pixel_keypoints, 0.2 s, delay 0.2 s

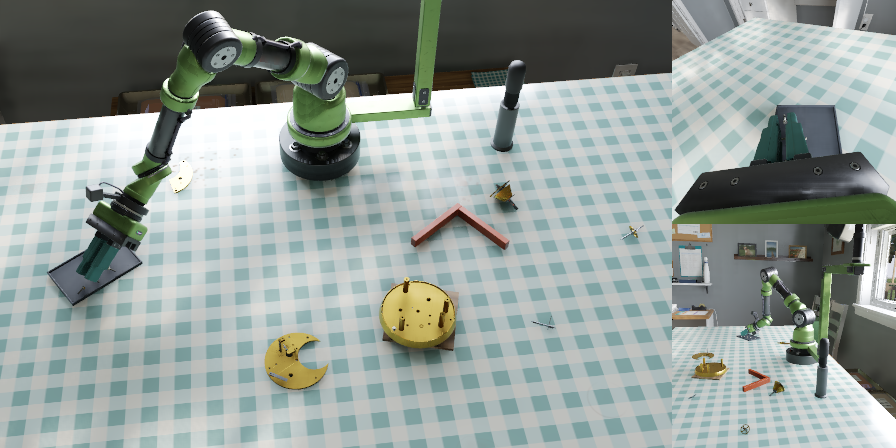R -449 87 1481, -51 86 -7, -81 -45 39, 12. Camera 1974, 0 -65 -76

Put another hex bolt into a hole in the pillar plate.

R287494499257584499245571499
